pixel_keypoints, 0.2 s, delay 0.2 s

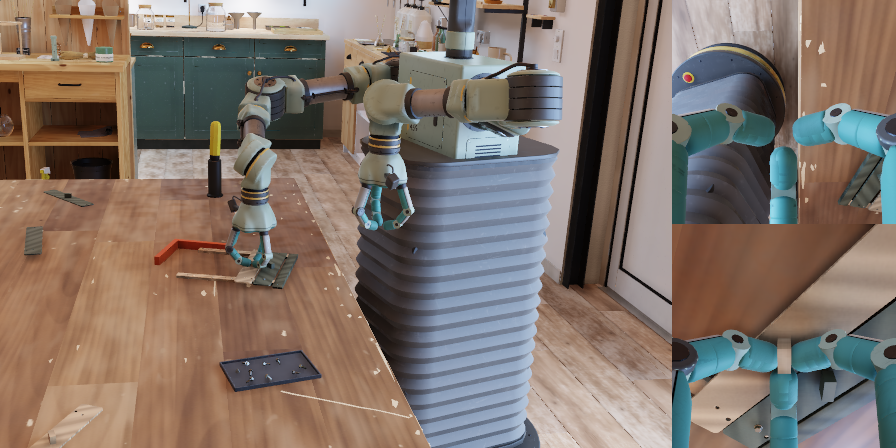R -182 92 1795, -5 95 32, 99 0 15, 7, tips 0 -12 133, 11 6 133, -9 5 132. L 83 7 1558, -4 95 30, -79 15 -60, 14, tips 0 15 133, 13 -8 133, -13 -8 133. Base. Camera 644, 4 -95 -30

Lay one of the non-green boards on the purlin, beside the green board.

R418486501413563501422563501t500503499i498498499m501499499 L546414500
